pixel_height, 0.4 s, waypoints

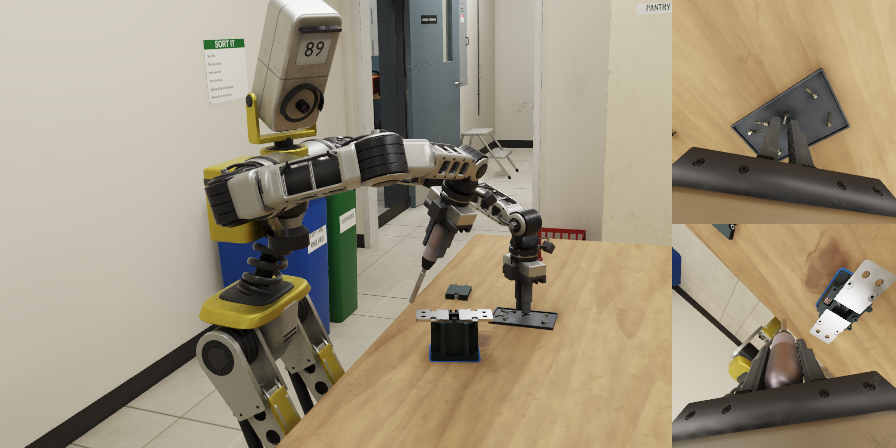R 190 442 1480, -32 91 28, 46 40 -79, 35. L 415 640 1595, 0 100 0, 34 0 -94, 12. Base. Camera 667, -1 25 97, 100 6 0

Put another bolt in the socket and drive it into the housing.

R433245226500500500487 L522307023500500500500 B500500500
